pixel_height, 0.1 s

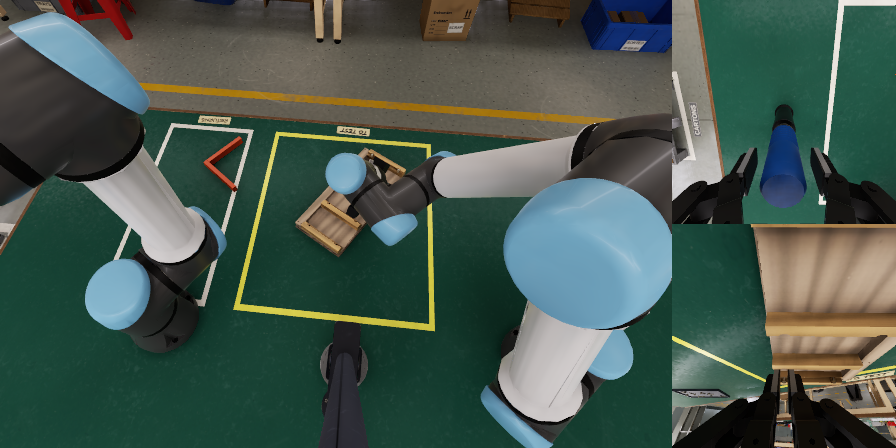R 117 773 527, 36 81 46, -79 1 61, 8. L -649 652 568, 0 100 0, 99 0 -10, 58. Camera 845, 0 88 47, 100 0 0

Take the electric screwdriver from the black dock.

R379188058499500501501 L057139193500500500462
